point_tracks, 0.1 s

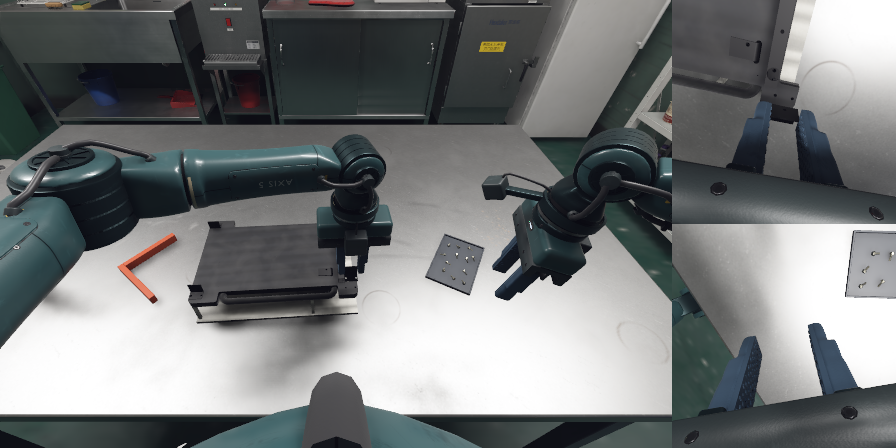R 249 80 478, -16 67 72, 26 -68 69, 40. L 27 73 564, 0 72 69, 100 -4 5, 23. Base. Head 0 44. Camera 1333, 0 -72 -69
0: (556.3, 222.5, 0.391)
1: (505.2, 294.0, 0.457)
2: (501.1, 261.8, 0.498)
10: (353.0, 213.8, 0.481)
11: (362.3, 264.1, 0.565)
12: (338.1, 265.2, 0.563)
base: (0.000, 0.000, 0.000)
head: (0.001, 0.767)

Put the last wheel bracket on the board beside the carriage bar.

0: (556.2, 222.4, 0.391)
1: (505.1, 293.9, 0.457)
2: (501.0, 261.7, 0.499)
10: (352.9, 215.3, 0.484)
11: (361.4, 265.1, 0.568)
12: (338.8, 266.2, 0.567)
